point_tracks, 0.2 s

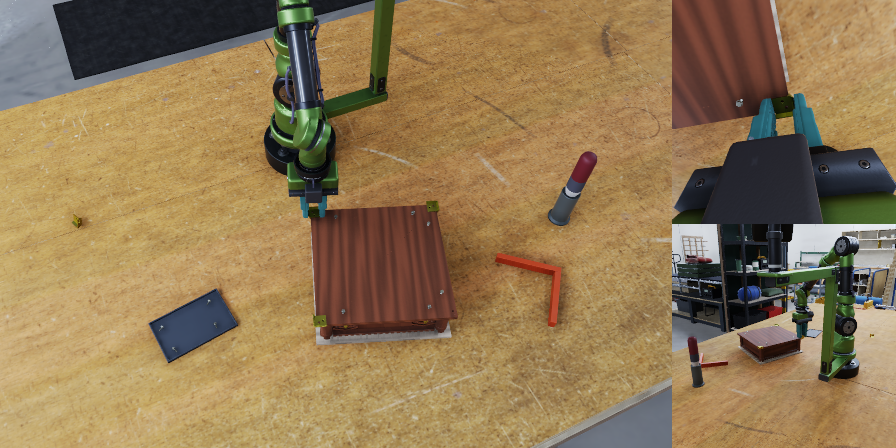R -46 -31 1248, -2 58 82, -100 4 -5, 23. Camera 1097, 1 -58 -81
0: (311.7, 169.9, 1.150)
1: (323.1, 207.6, 1.249)
2: (302.1, 208.4, 1.247)

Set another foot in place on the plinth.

0: (312.1, 170.5, 1.152)
1: (326.1, 208.3, 1.250)
2: (300.2, 209.4, 1.248)
